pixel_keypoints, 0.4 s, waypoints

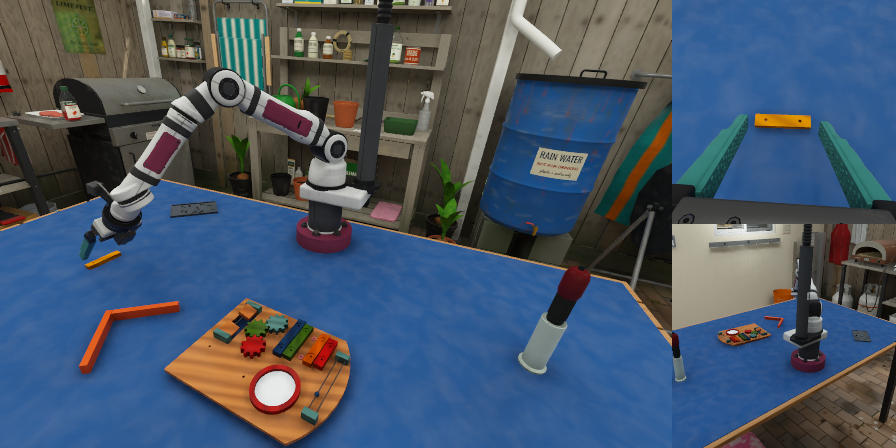R -564 56 756, -66 47 59, 47 -35 81, 79. Camera 485, 7 -89 -46

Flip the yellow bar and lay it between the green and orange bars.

R283519533248563530289535528
